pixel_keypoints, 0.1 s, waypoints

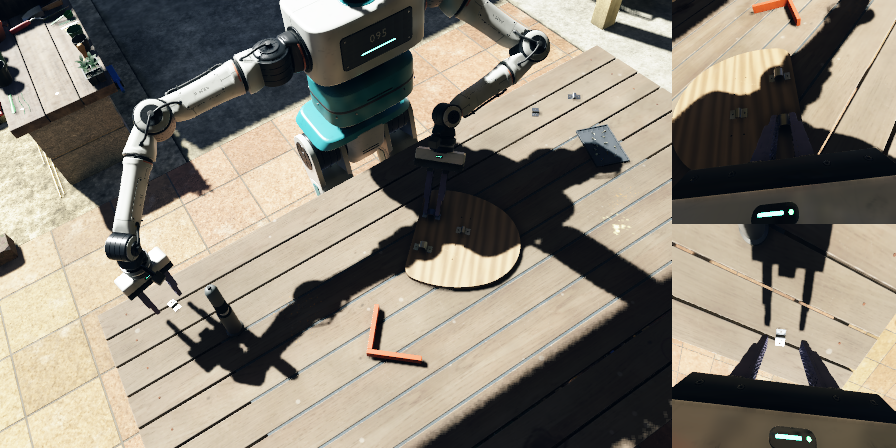R -446 199 1453, 13 57 81, -69 64 -34, 60. L 265 -39 1529, -10 95 29, -95 -18 26, 21. Base. Camera 1287, -12 -57 -81

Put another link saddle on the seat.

R314579506341601503323624508 L601414500591476498598478502 B500500500
